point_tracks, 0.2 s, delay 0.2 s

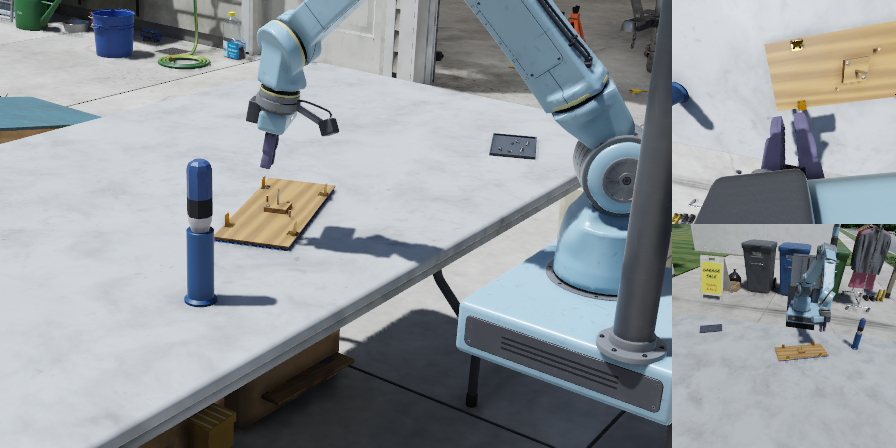R -110 -103 1697, -20 90 40, 18 -37 91, 11. Base. Camera 680, 4 -93 -37
0: (279.7, 87.4, 1.649)
1: (264.0, 161.6, 1.682)
2: (268.6, 155.5, 1.711)
base: (0.000, 0.000, 0.000)

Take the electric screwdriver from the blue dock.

0: (254.5, 70.9, 1.566)
1: (249.3, 155.2, 1.580)
2: (251.7, 141.4, 1.642)
